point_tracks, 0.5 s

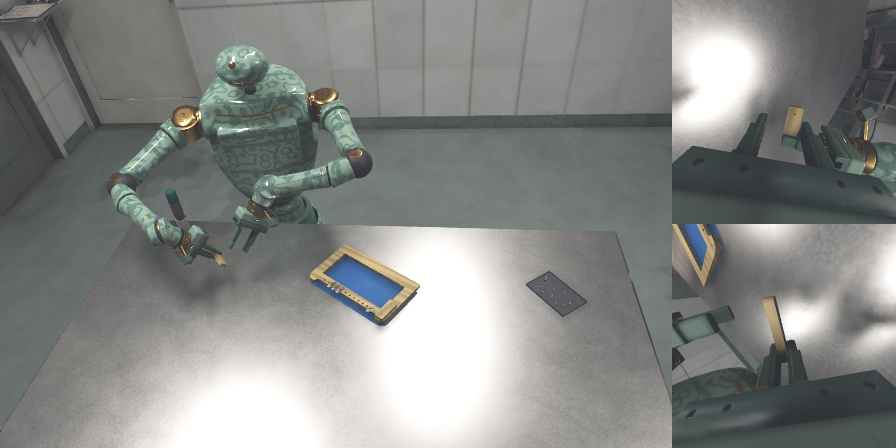R -389 98 1744, 64 35 68, -58 81 13, 10. L -309 71 1702, -47 86 18, -71 -26 -65, 46. Base. Camera 1282, -11 -74 -66
0: (184.6, 241.1, 1.662)
1: (217.9, 249.4, 1.742)
2: (212.8, 256.8, 1.745)
10: (254.5, 212.5, 1.681)
11: (229.0, 242.8, 1.681)
12: (246.3, 247.6, 1.724)
base: (0.000, 0.000, 0.000)

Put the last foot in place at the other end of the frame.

0: (193.8, 244.4, 1.653)
1: (227.9, 250.6, 1.730)
2: (225.1, 255.9, 1.733)
10: (252.7, 215.0, 1.683)
11: (227.1, 245.3, 1.682)
12: (244.4, 250.0, 1.725)
